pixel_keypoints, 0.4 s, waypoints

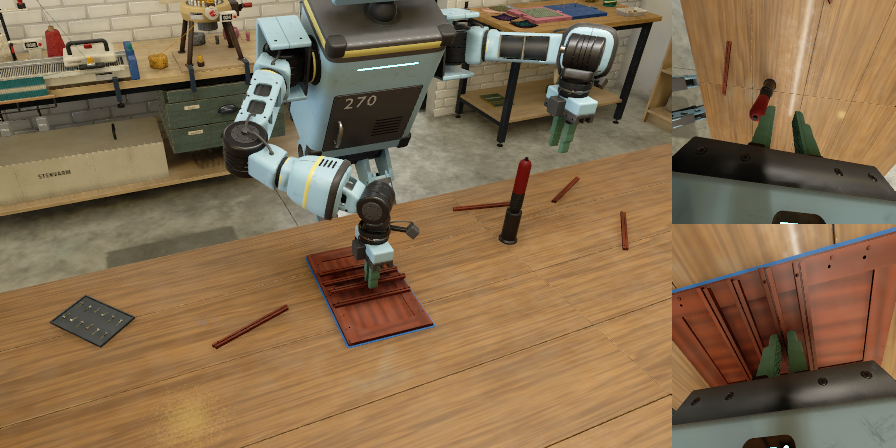R 80 128 1245, -1 82 57, 32 54 -78, 11. L 507 -182 1243, -1 82 57, 29 55 -79, 25. Base. Camera 1604, 1 -82 -57

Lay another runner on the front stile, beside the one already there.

R536519503532579500535587507 L734305500726387500714374500 B500500500
